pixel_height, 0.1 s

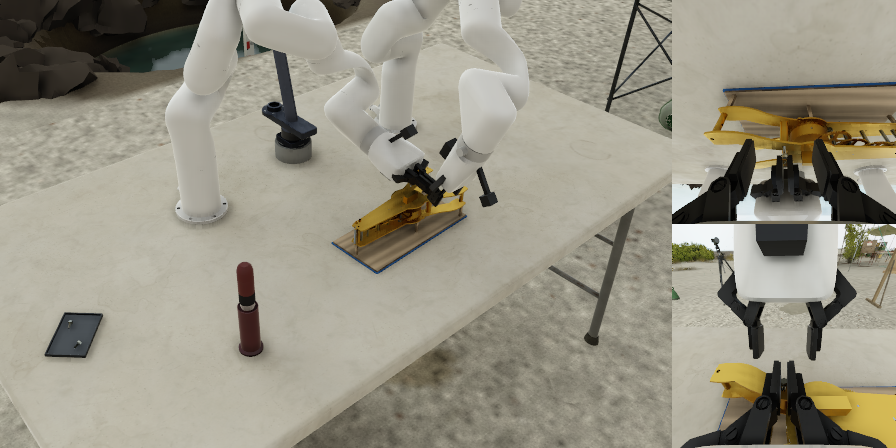R 219 906 1363, 67 23 -70, -72 2 -69, 6. L 260 899 1318, -25 92 30, -76 0 -65, 60. Camera 1020, 1 60 80, 100 -2 0

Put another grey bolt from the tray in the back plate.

R422185104501500503494 L445190121
